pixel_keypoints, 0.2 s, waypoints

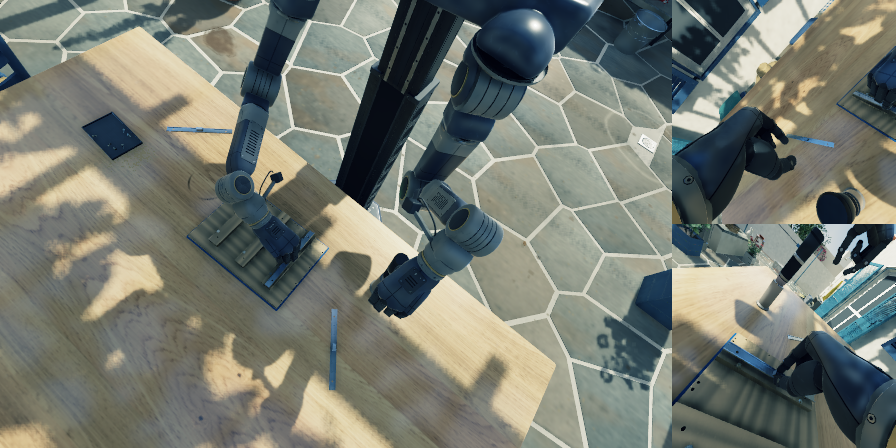R -120 81 905, 3 58 81, 80 47 -37, 0, tips 15 37 125, 16 55 126, 7 44 66, -10 42 59, -21 41 54. L 95 146 704, -17 41 89, 75 -53 39, 11, tips 15 -29 125, 16 -65 125, 7 -44 74, -10 -41 66, -21 -39 59. Base. Camera 907, 17 -42 -89

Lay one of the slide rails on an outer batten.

R447505508451542506457547505t501510497i501490497m500500500r500500500l500500500 L565581500551597502539612498i500500500m500500500r500500500l500500500 B500500500
